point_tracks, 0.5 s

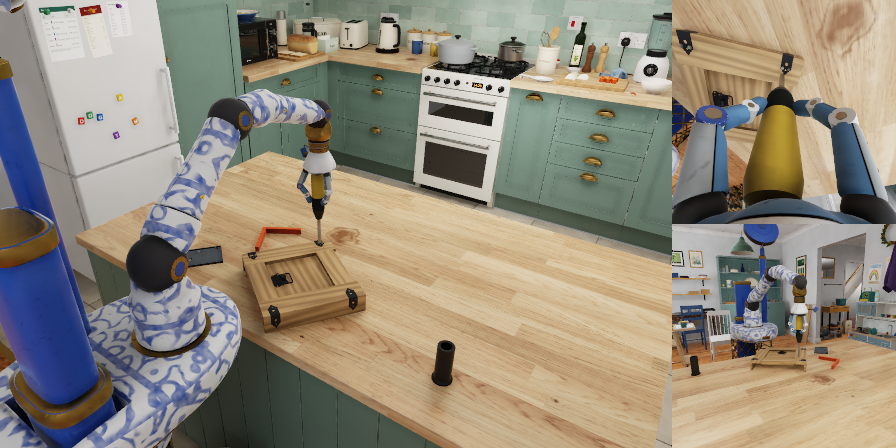R -45 -75 1452, 1 88 47, 100 -2 1, 29, tips 0 -30 146, 18 9 145, -17 8 145. Base. Camera 868, 0 -87 -49
0: (318.3, 158.6, 1.395)
1: (311.0, 197.5, 1.452)
2: (327.9, 197.2, 1.453)
3: (0.000, -0.030, 0.146)
4: (0.018, 0.009, 0.145)
5: (-0.017, 0.008, 0.145)
base: (0.000, 0.000, 0.000)

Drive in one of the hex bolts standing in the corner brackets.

0: (318.3, 158.2, 1.395)
1: (313.5, 197.1, 1.451)
2: (325.3, 196.9, 1.452)
3: (0.000, 0.004, 0.129)
4: (-0.010, -0.014, 0.122)
5: (0.010, -0.017, 0.120)
